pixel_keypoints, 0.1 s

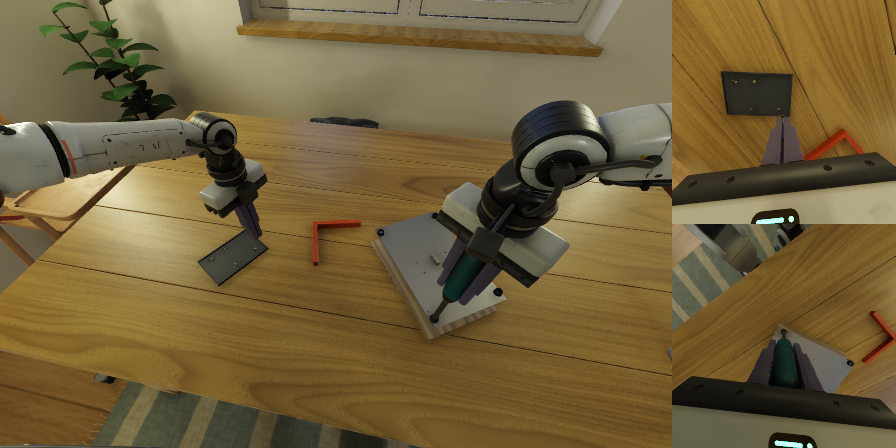R 192 100 440, -1 65 76, -62 -60 51, 31. L -195 20 662, 6 67 74, 53 -64 55, 2. Base. Camera 1352, 0 -65 -76

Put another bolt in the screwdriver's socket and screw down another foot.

R649528511623601527612587492 L405456498423510493417516501 B500500500
